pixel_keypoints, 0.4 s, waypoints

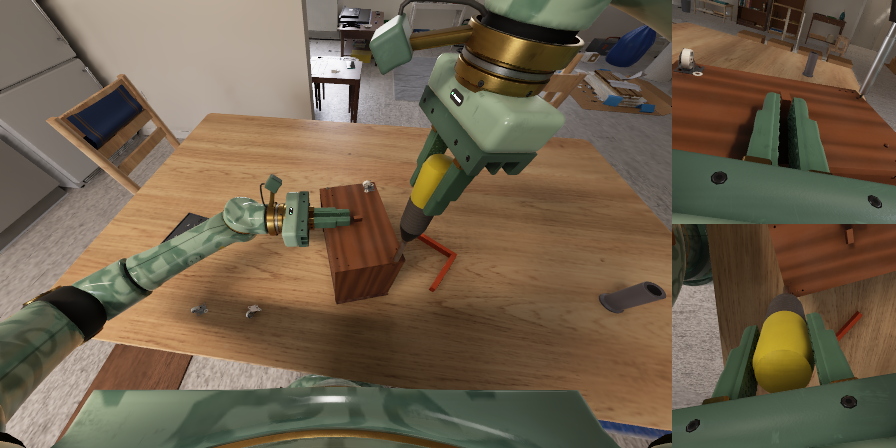R 110 -40 268, -9 59 80, -13 -81 58, 37. L 17 -14 468, 100 -2 4, 4 81 -59, 9. Base. Head 0 54. Camera 564, 0 -59 -81

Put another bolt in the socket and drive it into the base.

R650282515591456550585438469 L450491501507499497507480505 B500500500 E500499
